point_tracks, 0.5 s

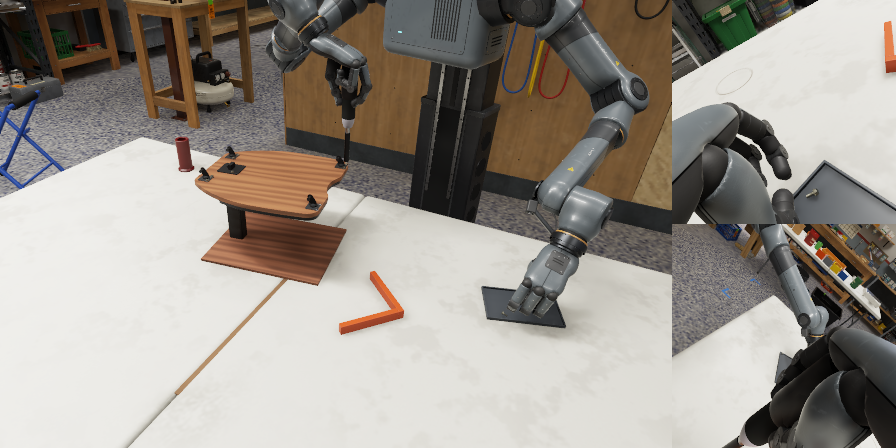R 27 -263 990, 6 86 51, 95 12 -30, 19, tips 10 29 123, 25 65 123, 6 63 124, -14 43 57. L 348 159 906, -25 78 57, 51 -39 76, 0, tips 17 -34 107, 25 -58 108, 6 -44 75, -13 -41 66. Base. Camera 1406, 2 -84 -54
0: (345.2, 37.0, 0.928)
1: (339.1, 97.2, 0.996)
2: (356.7, 97.9, 0.984)
3: (0.010, 0.029, 0.123)
4: (0.025, 0.065, 0.123)
5: (0.006, 0.063, 0.124)
6: (-0.014, 0.043, 0.057)
10: (548.1, 259.9, 0.837)
11: (517.5, 303.2, 0.914)
12: (515.2, 308.7, 0.898)
13: (0.017, -0.034, 0.107)
14: (0.025, -0.058, 0.108)
15: (0.006, -0.044, 0.075)
16: (-0.013, -0.041, 0.066)
base: (0.000, 0.000, 0.000)

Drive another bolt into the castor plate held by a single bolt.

0: (346.8, 36.6, 0.927)
1: (344.0, 97.0, 0.992)
2: (354.8, 97.4, 0.985)
3: (0.018, 0.063, 0.109)
4: (0.024, 0.051, 0.119)
5: (0.006, 0.045, 0.114)
6: (-0.013, 0.043, 0.057)
10: (548.2, 259.7, 0.837)
11: (517.6, 303.0, 0.914)
12: (515.3, 308.5, 0.898)
15: (0.006, -0.044, 0.074)
